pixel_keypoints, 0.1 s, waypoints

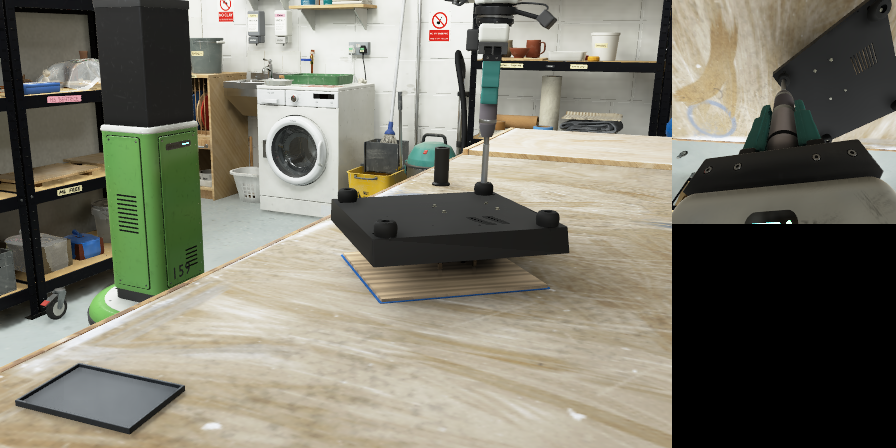R 272 -227 1232, -2 97 26, -21 25 -94, 31. Base. Camera 375, 0 -97 -26

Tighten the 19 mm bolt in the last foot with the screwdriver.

R656203500651307488651308512 B500500500
